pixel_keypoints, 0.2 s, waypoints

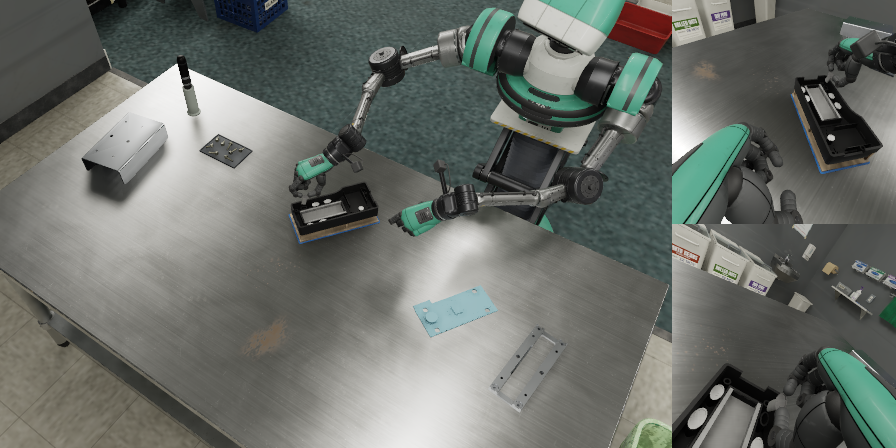R -92 -75 1691, -25 76 60, -91 4 -42, 6, tips 17 32 106, 18 62 107, 7 44 69, -10 41 62, -21 40 56. L 191 -24 1604, -12 4 99, 91 -39 12, 16, tips 17 -25 107, 17 -69 108, 6 -43 74, -9 -40 66, -22 -39 60. Base. Camera 1349, -1 -63 -77

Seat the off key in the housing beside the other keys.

R475411499469460501464461503t500501499i500498499m500500500r500499500l500500500 L580482500573483500564488500t500500500i500501500m500500499r500501500l501500500 B500500500
